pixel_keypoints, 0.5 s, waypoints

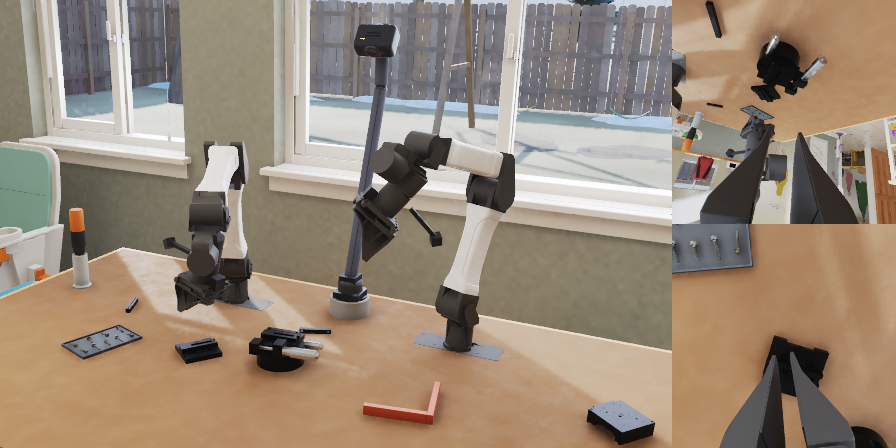R -339 182 1597, -23 91 36, 56 -18 81, 13. L 65 61 1471, -67 71 24, -3 29 -96, 24. Camera 728, 2 -96 -28

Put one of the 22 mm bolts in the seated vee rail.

R307572515294636526307630523 L571481500531549500530538500
